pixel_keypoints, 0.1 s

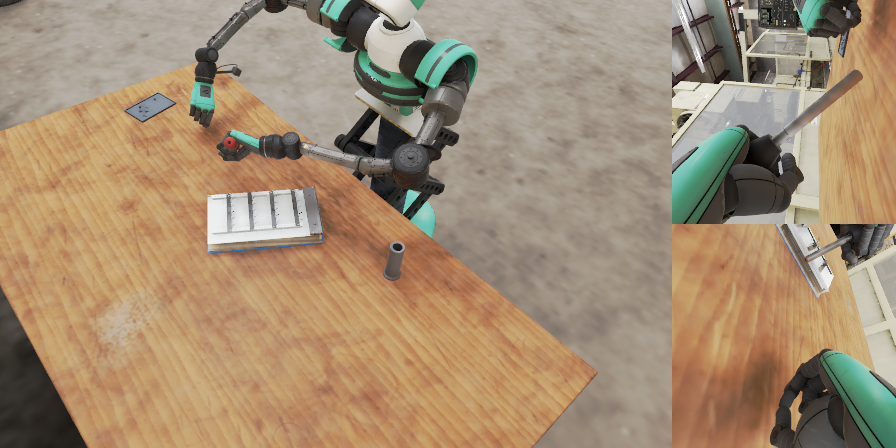R -442 -331 1747, -35 68 64, 25 73 -64, 0, tips 18 39 106, 19 52 108, 6 44 66, -10 42 59, -21 40 54. L -333 -180 1481, -79 60 10, 59 80 -9, 0, tips 35 -64 103, 20 -38 68, 6 -36 68, -9 -32 63, -22 -31 61. Base. Camera 1115, 6 -67 -74

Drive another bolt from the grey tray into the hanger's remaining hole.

R378307502370352497372357498t500502499i501497498r500500501l500500500 L407362510378407515374399515t499499499i501492489m499490491r499491491l501491487 B500500500
